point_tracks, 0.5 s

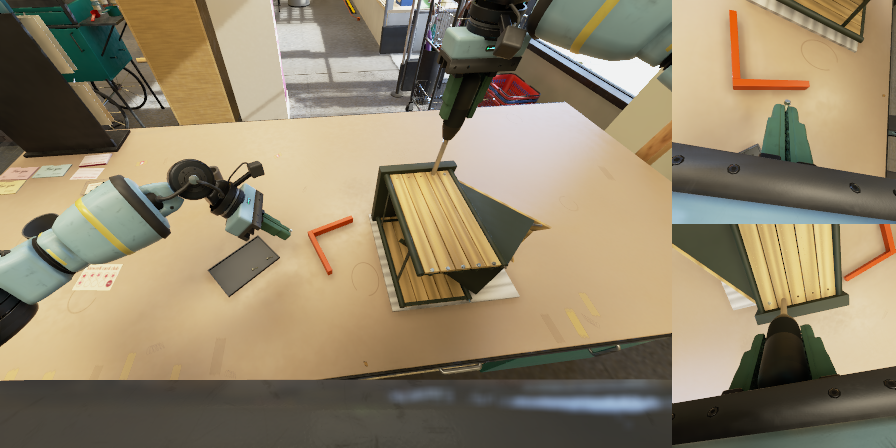R 221 -207 471, 0 61 80, -99 9 -7, 36. L -116 19 576, 68 47 57, 16 66 -73, 2. Base. Head 0 52. Camera 576, 0 -62 -79
0: (487.7, 30.3, 0.376)
1: (471.4, 108.4, 0.473)
2: (441.8, 110.2, 0.470)
10: (234.3, 204.1, 0.507)
11: (282.9, 234.9, 0.568)
12: (282.8, 228.2, 0.584)
base: (0.000, 0.000, 0.000)
head: (-0.001, 0.908)

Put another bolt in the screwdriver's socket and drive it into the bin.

0: (486.5, 34.3, 0.380)
1: (468.1, 111.2, 0.477)
2: (444.0, 112.7, 0.474)
10: (272.5, 212.3, 0.526)
11: (331.0, 222.1, 0.531)
12: (331.3, 214.8, 0.544)
